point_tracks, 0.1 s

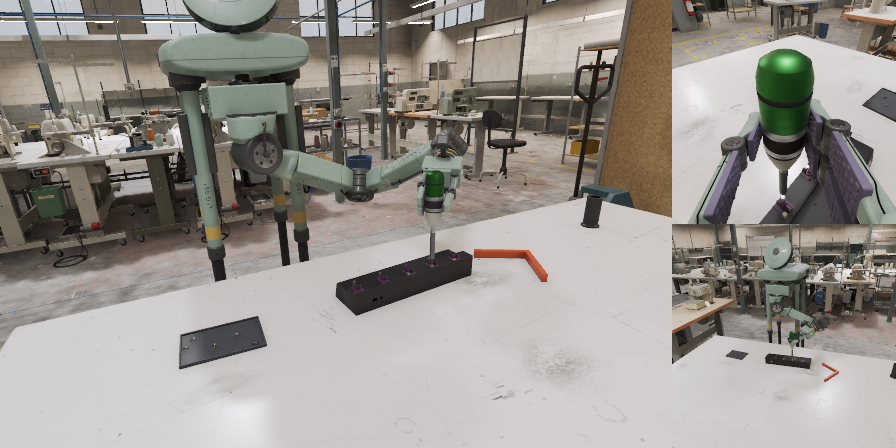R 198 -43 766, -34 62 -71, -93 -9 36, 37. Base. Camera 429, -6 -94 -34
0: (441.2, 170.7, 0.852)
1: (447.5, 202.5, 0.756)
2: (418.9, 200.7, 0.777)
base: (0.000, 0.000, 0.000)

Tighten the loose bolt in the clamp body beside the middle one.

0: (441.2, 172.4, 0.855)
1: (443.3, 204.0, 0.763)
2: (423.0, 202.7, 0.777)
